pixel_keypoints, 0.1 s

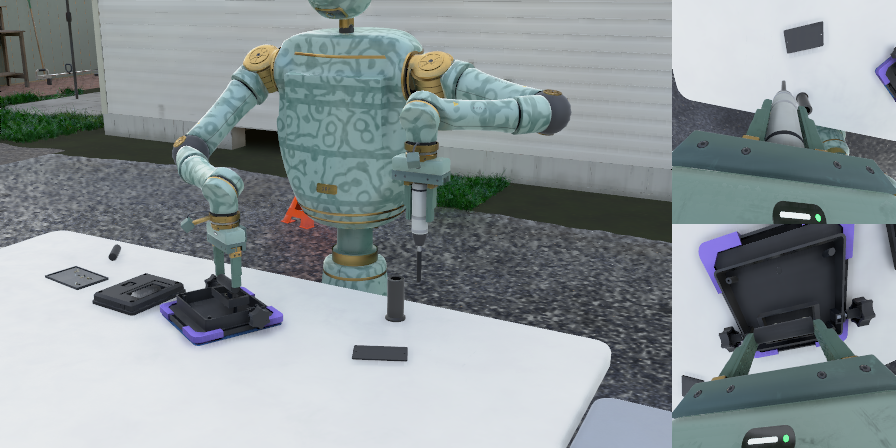R -247 120 1806, 1 96 29, -53 -24 81, 79. L 174 -20 1634, 1 96 29, -87 -14 48, 34. Base. Camera 742, -1 -96 -29

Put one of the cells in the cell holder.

R389502501400584504384568497 L584399500578483495586485505 B500500500
